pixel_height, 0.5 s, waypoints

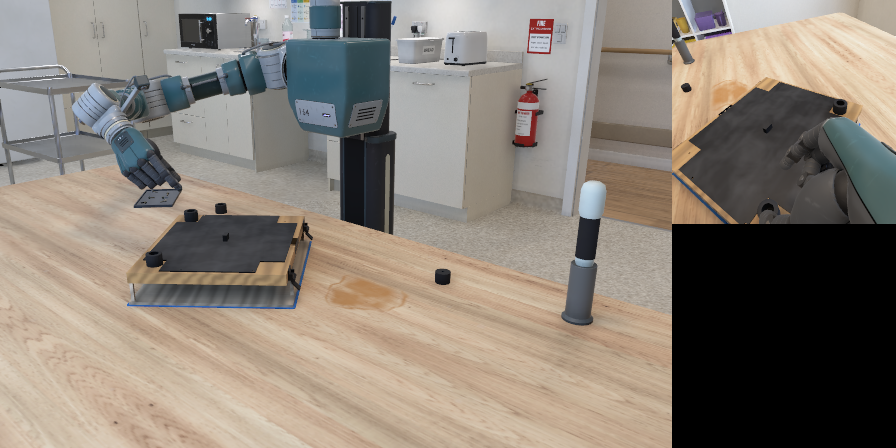R -322 326 1225, 63 75 20, 26 4 -97, 28, tips 15 17 124, 15 76 126, 7 43 74, -10 40 66, -21 39 60. Base. Camera 472, 0 32 95, 100 1 0

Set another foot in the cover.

R192168141501469498499t500500500i500500500m500500500r500500500l500500500 B500500500
